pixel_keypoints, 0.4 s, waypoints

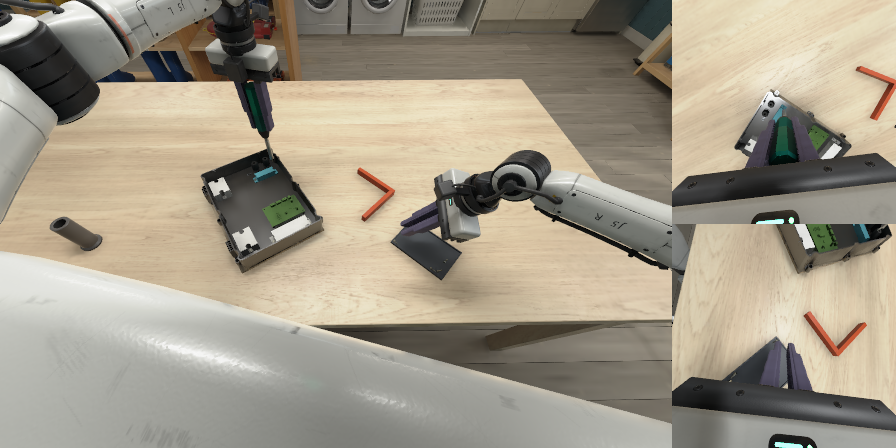R 170 9 596, -39 31 87, 2 -94 35, 11. L -181 -247 618, 1 54 84, 96 23 -15, 29. Base. Camera 569, 0 -54 -84

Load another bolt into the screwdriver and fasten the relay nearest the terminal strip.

R621501470602552466596533475 L411271498429349502422347495
